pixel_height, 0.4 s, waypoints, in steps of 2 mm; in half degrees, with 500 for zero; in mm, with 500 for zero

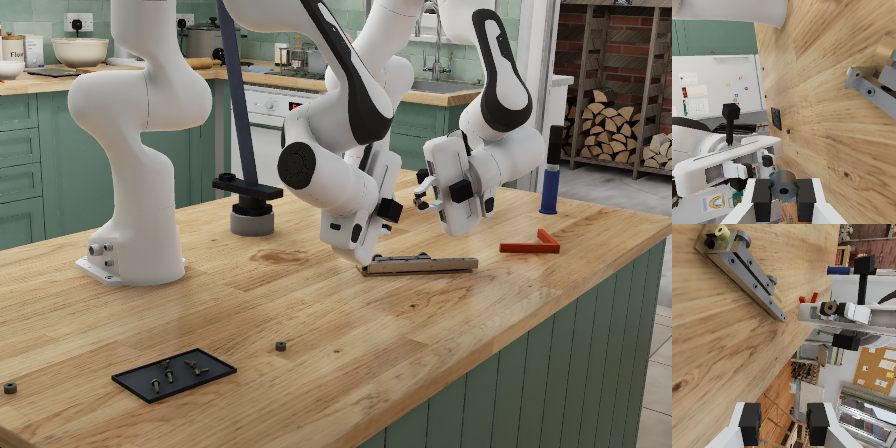R 105 377 1421, 56 45 70, 28 -89 36, 30. L 181 378 1565, -84 33 -42, 29 95 15, 16. Camera 1295, 1 27 96, 100 -3 0

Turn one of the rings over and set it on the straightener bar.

R345244447459502533500 L408204452509542469496
